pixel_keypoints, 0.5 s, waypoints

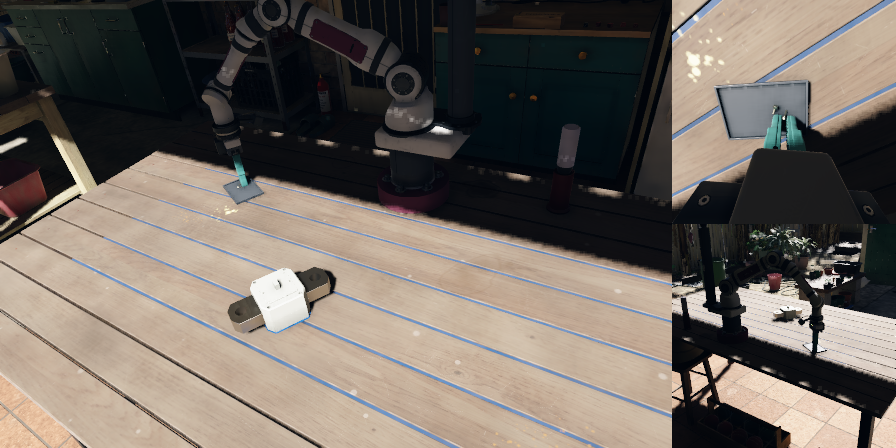R -253 -119 1301, 15 80 59, -35 -51 78, 6. Camera 650, -14 -80 -59

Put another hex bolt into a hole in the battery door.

R394368493407430496405425491
